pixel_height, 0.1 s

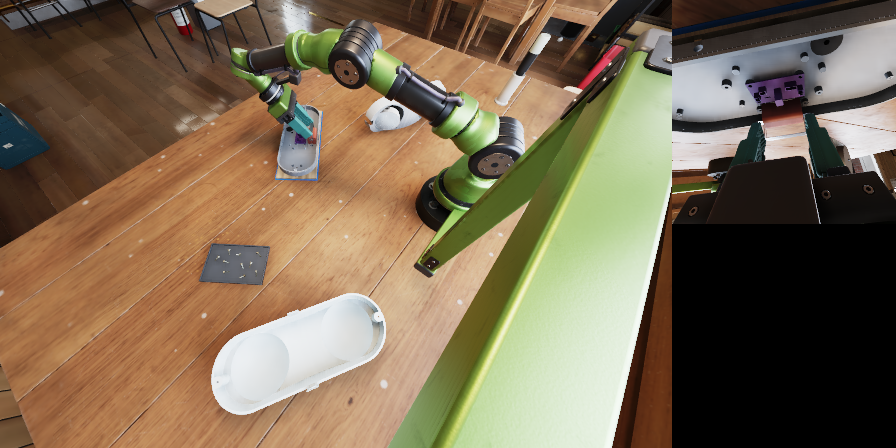R -89 469 590, 60 80 -1, 2 0 100, 47. Camera 527, 0 88 47, 100 0 0

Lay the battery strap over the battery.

R306127056500500500494
